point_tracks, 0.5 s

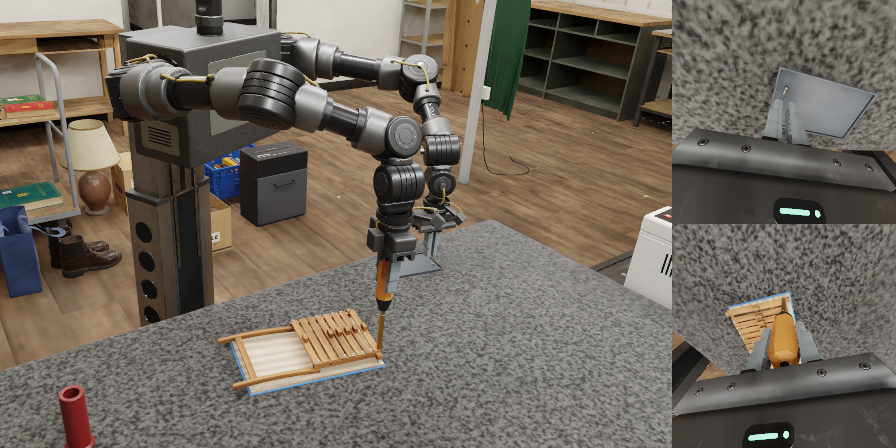R 98 112 1214, -8 90 43, 36 42 -83, 31. L 253 74 1670, -5 90 44, -91 14 -39, 7. Base. Camera 829, 5 -90 -44
0: (392.2, 225.1, 1.163)
1: (379.5, 273.8, 1.236)
2: (390.8, 287.0, 1.193)
10: (434.5, 209.9, 1.617)
11: (424.8, 251.1, 1.664)
12: (433.4, 249.6, 1.675)
base: (0.000, 0.000, 0.000)

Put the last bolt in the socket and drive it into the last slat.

0: (392.2, 217.4, 1.155)
1: (382.7, 270.6, 1.215)
2: (387.1, 275.7, 1.199)
10: (435.3, 213.8, 1.619)
11: (424.1, 255.2, 1.664)
12: (435.6, 253.0, 1.678)
